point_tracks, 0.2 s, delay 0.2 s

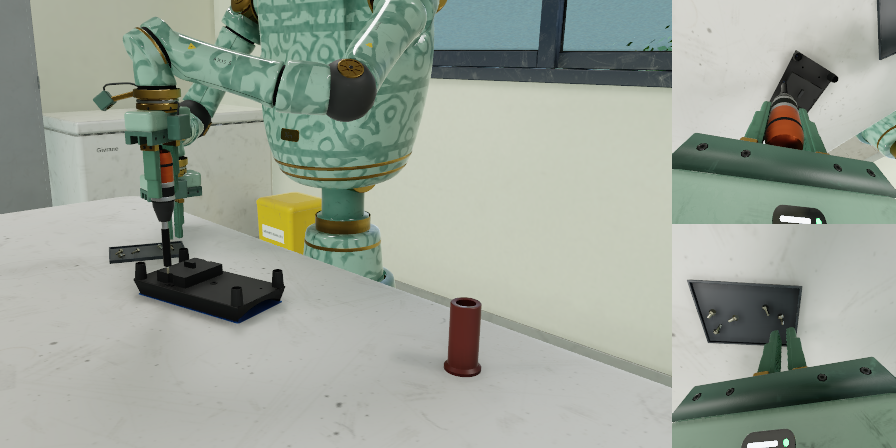R -328 17 1318, -1 97 25, 82 -14 56, 10. L -269 -57 1018, 0 97 26, 32 -24 92, 36. Base. Camera 395, 0 -97 -25
0: (169.5, 172.7, 1.288)
1: (165.8, 232.3, 1.310)
2: (179.8, 230.2, 1.327)
10: (157.3, 108.6, 0.987)
11: (172.3, 183.0, 1.043)
12: (152.0, 189.9, 0.992)
base: (0.000, 0.000, 0.000)

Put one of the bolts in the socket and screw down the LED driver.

0: (169.6, 172.6, 1.288)
1: (165.8, 232.3, 1.310)
2: (179.9, 230.1, 1.327)
10: (158.5, 114.9, 0.989)
11: (171.7, 189.4, 1.041)
12: (155.0, 195.4, 0.998)
